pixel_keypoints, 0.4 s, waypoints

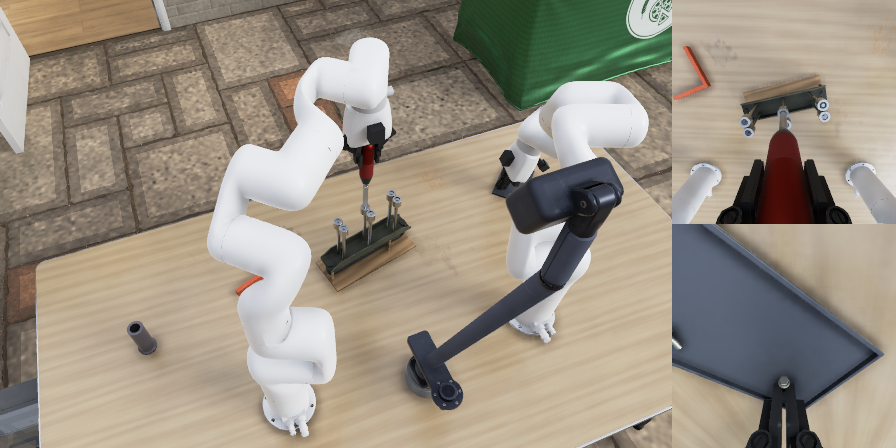R 518 -129 1624, -24 62 75, 14 79 -60, 3. L 71 -160 1202, 3 61 79, 94 -29 19, 34. Camera 1256, -2 -61 -80

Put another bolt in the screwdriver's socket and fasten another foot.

R685395500664434498666439502 L531340508534398505526401510
